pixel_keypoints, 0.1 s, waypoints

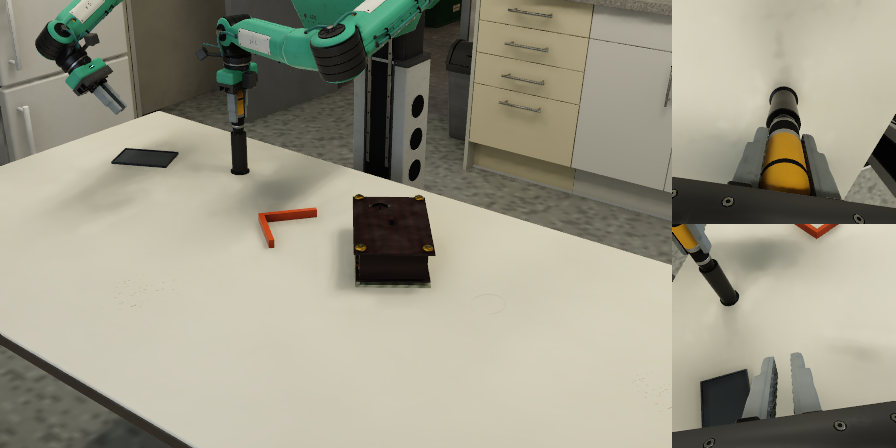R -516 -278 2026, 68 72 14, -29 43 -85, 14. L -240 -267 2091, -3 89 46, 46 -39 80, 30. Base. Camera 860, 1 -89 -45

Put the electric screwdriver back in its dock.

R247268500287321500279327500 L401265500410329505393343496 B500500500
